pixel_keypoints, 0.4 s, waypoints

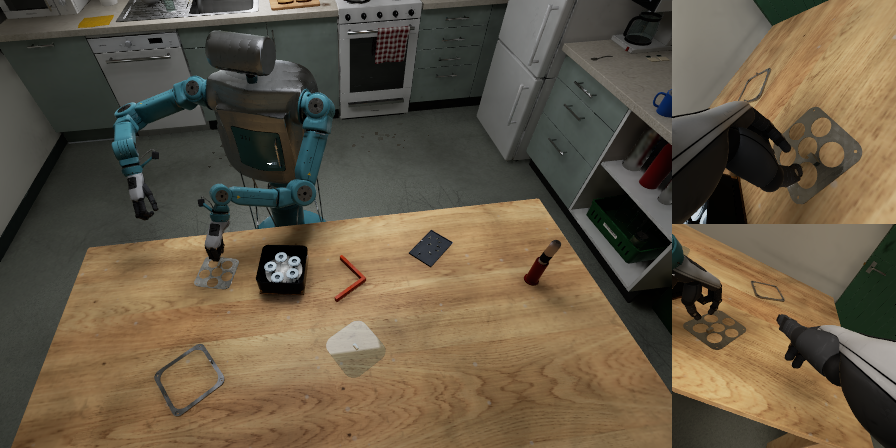R -643 -53 1384, 32 63 70, -4 75 -66, 0, tips 65 96 80, 23 80 105, 5 84 111. L -410 108 1364, 3 66 75, 17 -74 65, 10, tips 16 -29 123, 16 -65 124, 7 -44 73. Base. Camera 1902, -3 -67 -75

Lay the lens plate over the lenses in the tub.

R303437524318470526316476526t500500500i500500500m500499501 L370513503381539505377553500t499505501i499496501m500500501 B500500500
